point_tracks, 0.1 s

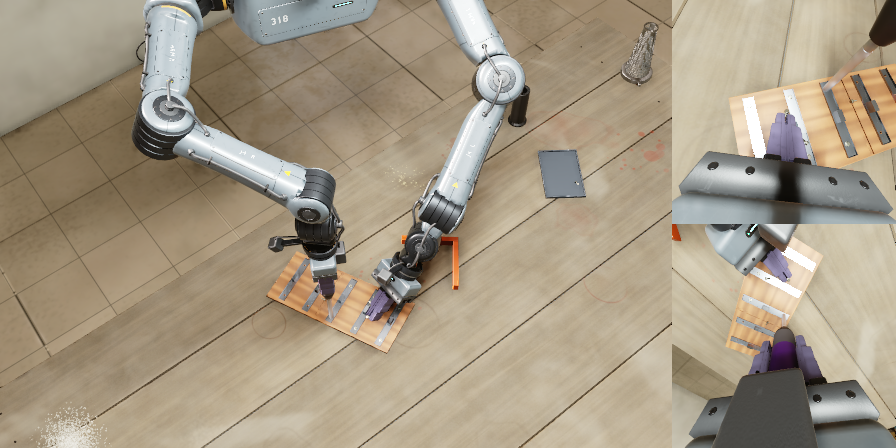R -20 116 1633, 7 57 82, 11 81 -58, 34. L 85 197 1741, -47 77 43, -59 -63 50, 2. Base. Camera 1563, -7 -58 -81
0: (320.1, 247.3, 1.535)
1: (323.8, 268.1, 1.648)
2: (326.6, 290.2, 1.617)
10: (400.9, 271.9, 1.690)
11: (370.4, 309.2, 1.746)
12: (376.5, 316.1, 1.735)
base: (0.000, 0.000, 0.000)

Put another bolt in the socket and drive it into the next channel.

0: (319.8, 246.7, 1.537)
1: (324.5, 274.8, 1.640)
2: (325.8, 283.0, 1.629)
10: (401.0, 271.8, 1.693)
11: (371.0, 309.3, 1.750)
12: (376.7, 315.6, 1.740)
